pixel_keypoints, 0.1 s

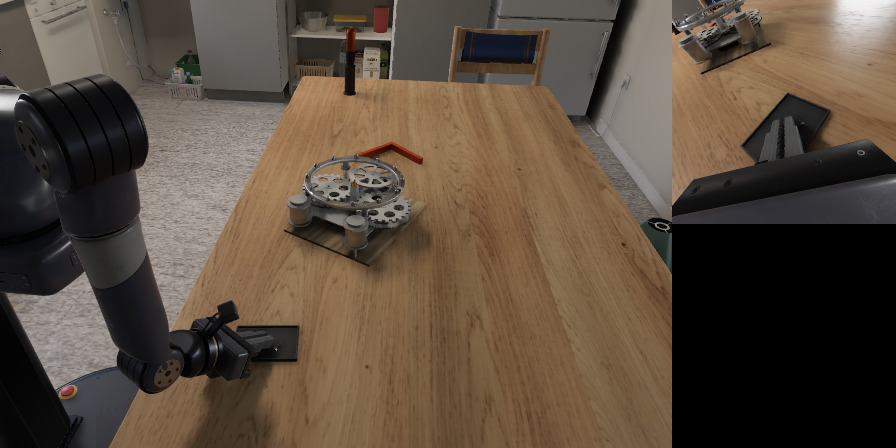R -127 201 863, 56 7 83, 75 39 -54, 6. Base. Camera 1439, 1 -82 -57

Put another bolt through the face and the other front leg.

R373671486422653486430662490
